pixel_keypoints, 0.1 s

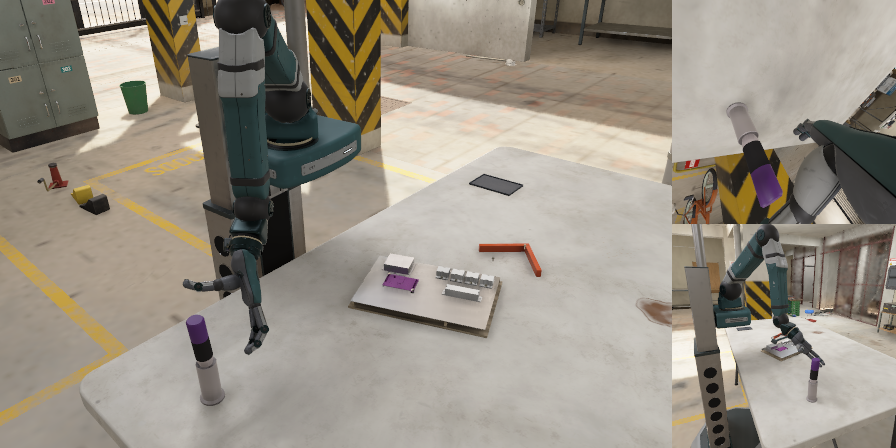R -225 178 1036, -66 60 -46, 70 71 -8, 96, tips 15 -37 106, 21 130 107, 4 130 108. Base. Camera 815, -4 -88 -48

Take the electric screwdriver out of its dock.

R424582499355610499398679499t500500500i500500500m500500501 B500500500
